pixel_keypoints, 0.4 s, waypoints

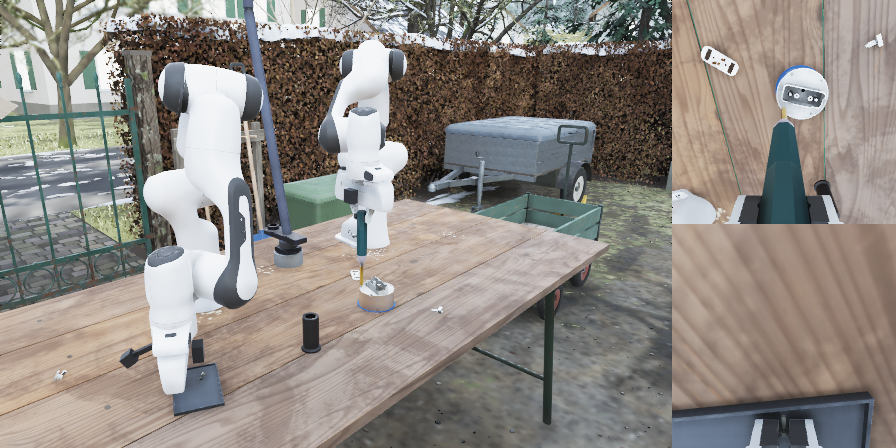R -325 326 1005, 0 95 30, -22 -30 93, 7. L 71 -20 1304, 0 96 29, 61 23 -75, 28. Camera 1387, 0 -95 -30

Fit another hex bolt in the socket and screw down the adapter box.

R344652508349734505350720511 L526422499527488508522486492
